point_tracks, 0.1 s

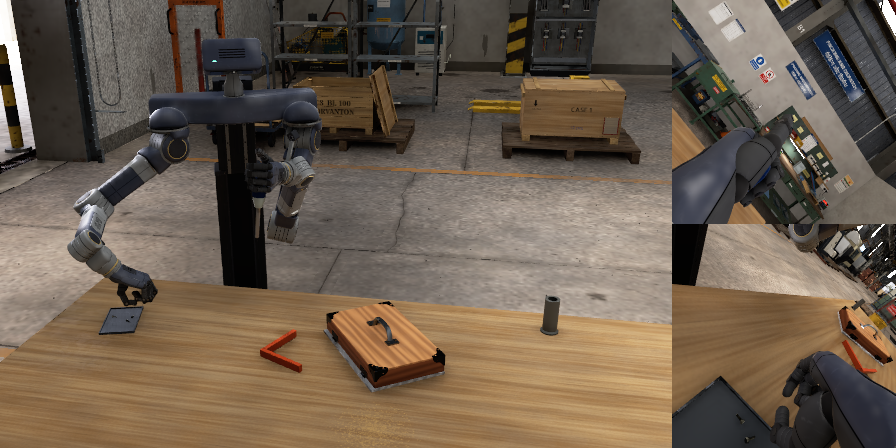R -550 230 1933, 4 93 35, 95 -14 26, 4, tips 17 33 106, 18 61 107, 6 44 74, -10 40 66, -21 39 60. L -249 -141 1726, -93 -3 -37, -36 -21 91, 0, tips 64 -96 80, 22 -37 73, 5 -35 73, -11 -33 72, -29 -45 76. Base. Camera 946, -1 -93 -35
0: (133.0, 266.0, 1.890)
1: (134.8, 305.7, 1.930)
2: (143.7, 304.2, 1.936)
3: (0.017, 0.033, 0.106)
4: (0.018, 0.061, 0.107)
5: (0.006, 0.044, 0.074)
6: (-0.010, 0.040, 0.066)
7: (-0.021, 0.039, 0.060)
10: (281.4, 169.6, 1.771)
11: (234.8, 166.2, 1.735)
12: (236.6, 167.3, 1.717)
13: (0.064, -0.096, 0.080)
14: (0.022, -0.037, 0.073)
15: (0.005, -0.035, 0.073)
16: (-0.011, -0.033, 0.072)
17: (-0.029, -0.045, 0.076)
base: (0.000, 0.000, 0.000)

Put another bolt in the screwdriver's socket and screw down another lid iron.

0: (123.9, 267.9, 1.884)
1: (127.9, 307.4, 1.926)
2: (136.7, 305.2, 1.934)
4: (0.018, 0.060, 0.107)
10: (277.8, 167.2, 1.772)
11: (231.1, 163.5, 1.736)
12: (232.9, 164.5, 1.718)
14: (0.022, -0.038, 0.067)
15: (0.005, -0.039, 0.067)
16: (-0.011, -0.036, 0.065)
17: (-0.029, -0.045, 0.074)
